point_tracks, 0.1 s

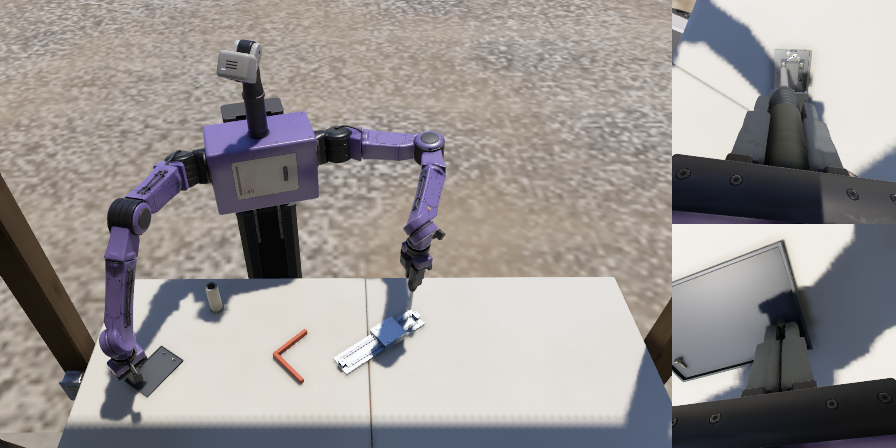R -597 454 1656, -5 68 73, -66 53 -53, 6. L 232 162 1670, 1 72 70, 44 62 -65, 29. Base. Camera 1486, -2 -72 -70
0: (124.3, 355.7, 1.568)
1: (137.3, 373.1, 1.663)
2: (129.9, 379.0, 1.649)
10: (416.2, 249.5, 1.587)
11: (417.1, 282.6, 1.654)
12: (408.3, 271.4, 1.686)
base: (0.000, 0.000, 0.000)

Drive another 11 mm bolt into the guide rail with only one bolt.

0: (124.5, 356.1, 1.569)
1: (137.7, 373.1, 1.665)
2: (129.6, 379.4, 1.650)
10: (416.1, 249.4, 1.586)
11: (414.3, 279.2, 1.663)
12: (410.7, 274.6, 1.676)
